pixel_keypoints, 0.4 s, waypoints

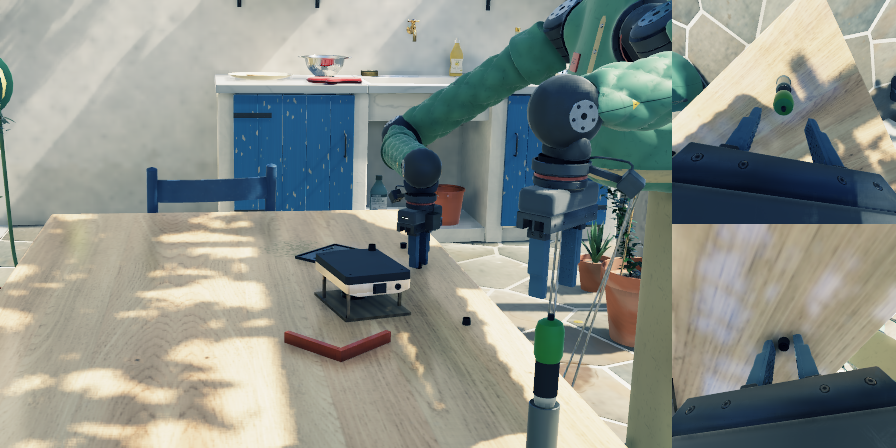R 183 81 2127, -1 97 23, 63 -17 75, 26. L 266 71 1172, -2 97 23, -68 16 -71, 60. Camera 593, 2 -97 -24

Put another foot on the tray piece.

R583474500576555501586550499 L721440500697595500731574500
